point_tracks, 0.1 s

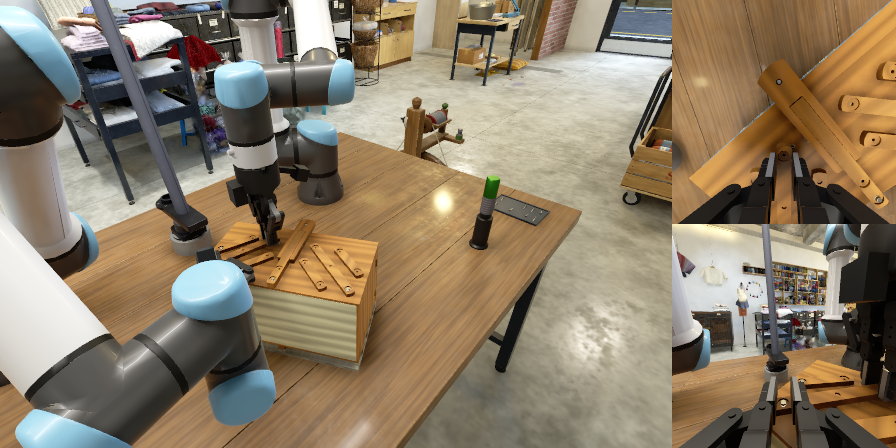R -221 66 664, -40 -49 77, 91 -25 32, 14. L -129 14 726, 5 82 57, 55 46 -70, 15. Camera 619, -3 -82 -57
0: (220.2, 306.2, 0.571)
1: (198.6, 263.8, 0.658)
2: (218.5, 258.2, 0.669)
10: (257.0, 174.3, 0.657)
11: (271.4, 234.7, 0.714)
12: (263.5, 225.9, 0.739)

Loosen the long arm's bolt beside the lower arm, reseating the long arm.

10: (257.4, 174.5, 0.657)
11: (269.9, 233.0, 0.719)
12: (265.5, 227.9, 0.733)
